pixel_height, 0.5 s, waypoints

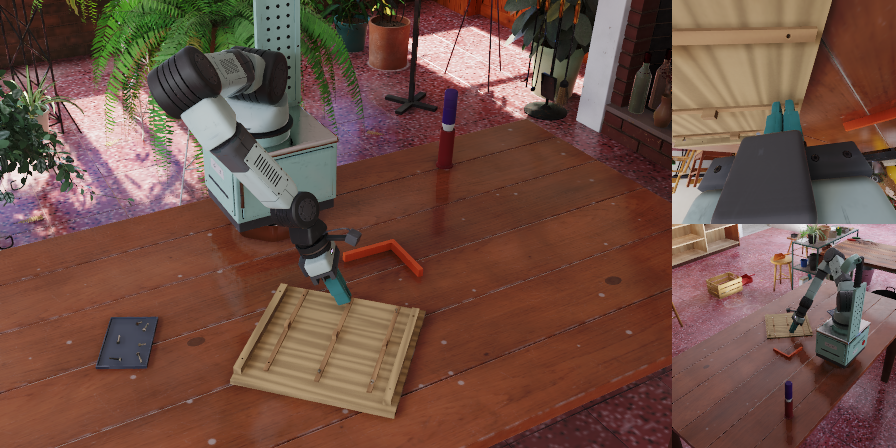R 30 1034 1352, 43 90 -5, 9 1 100, 6. Camera 1068, 1 54 84, 100 -2 0

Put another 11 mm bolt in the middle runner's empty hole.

R342296031500500500494
